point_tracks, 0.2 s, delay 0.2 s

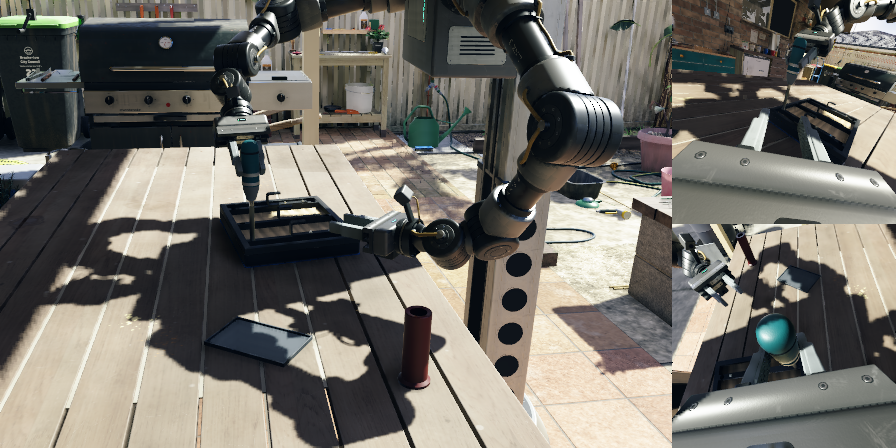R -173 -113 1315, 26 85 -45, -94 11 -34, 36. L 13 -1 1211, -85 -17 50, 53 -29 80, 40. Base. Camera 543, 2 -94 -34
0: (238.1, 121.1, 1.369)
1: (262.9, 166.4, 1.325)
2: (235.9, 168.6, 1.306)
10: (399.8, 234.1, 1.152)
11: (350.2, 217.9, 1.235)
12: (333.4, 227.2, 1.187)
base: (0.000, 0.000, 0.000)

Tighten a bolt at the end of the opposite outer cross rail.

0: (238.2, 122.9, 1.371)
1: (261.0, 168.2, 1.325)
2: (238.6, 170.1, 1.309)
10: (399.8, 234.2, 1.152)
11: (350.2, 217.9, 1.235)
12: (333.4, 227.2, 1.187)
